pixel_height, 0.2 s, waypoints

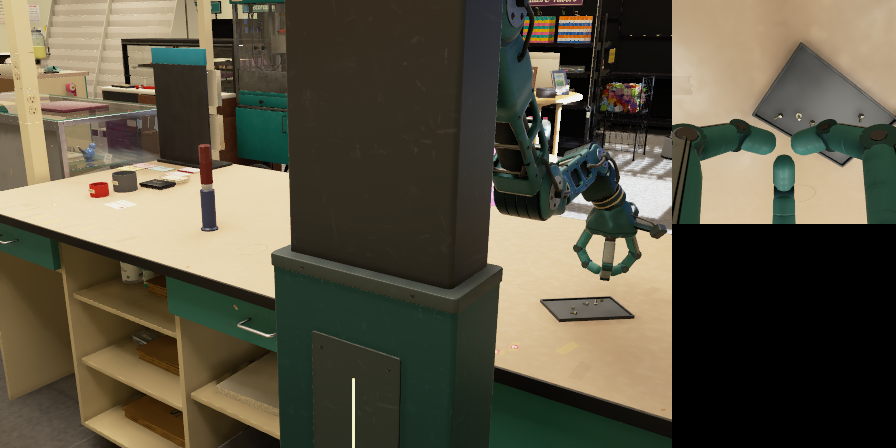R 526 484 1252, -2 100 3, -98 -1 -17, 15, tips 0 -17 135, 14 8 135, -13 8 135. Base. Camera 543, 0 28 96, 100 1 0

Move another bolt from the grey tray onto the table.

R603277054501495500485t500510494i486492490m514492490 B500500500
